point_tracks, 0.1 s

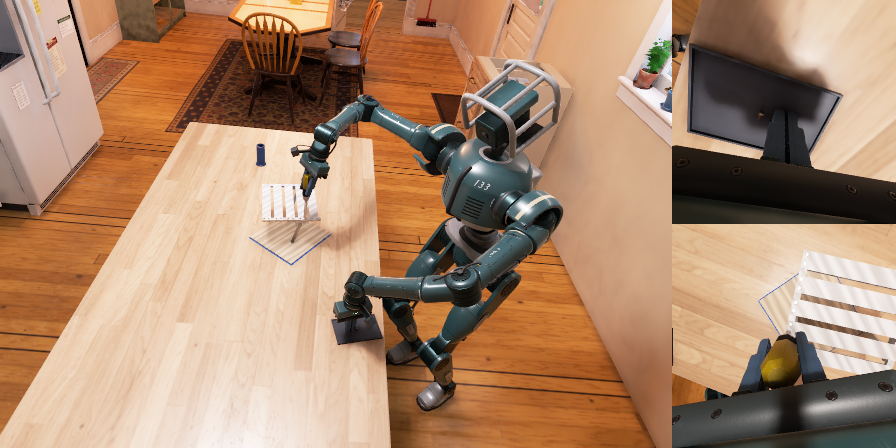R -104 -121 1547, -34 81 48, -53 -58 61, 28. L 43 333 1424, -9 76 64, -94 14 -30, 2. Base. Camera 1180, 9 -76 -64
0: (315.8, 157.7, 1.489)
1: (308.4, 191.8, 1.532)
2: (301.6, 184.4, 1.561)
10: (352.8, 303.1, 1.347)
11: (345.2, 328.0, 1.421)
12: (351.6, 326.6, 1.428)
base: (0.000, 0.000, 0.000)

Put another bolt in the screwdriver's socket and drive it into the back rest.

0: (315.5, 158.7, 1.492)
1: (307.3, 191.8, 1.539)
2: (302.4, 186.5, 1.560)
10: (352.7, 303.3, 1.347)
11: (345.5, 328.1, 1.422)
12: (351.3, 326.8, 1.428)
